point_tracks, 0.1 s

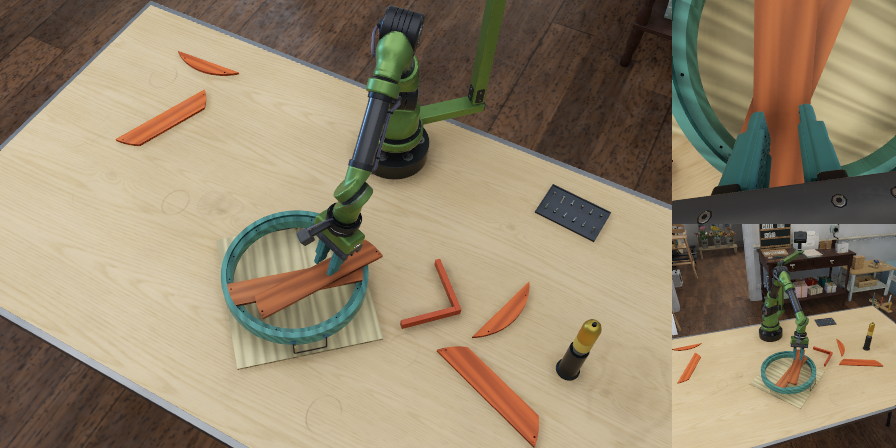R -18 79 1584, -23 63 74, -69 -64 33, 27. Camera 1468, -1 -56 -83
0: (340.0, 224.9, 1.495)
1: (334.3, 269.1, 1.576)
2: (318.6, 254.0, 1.592)

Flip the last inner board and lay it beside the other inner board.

0: (360.1, 216.7, 1.513)
1: (344.3, 262.8, 1.585)
2: (326.3, 249.0, 1.591)
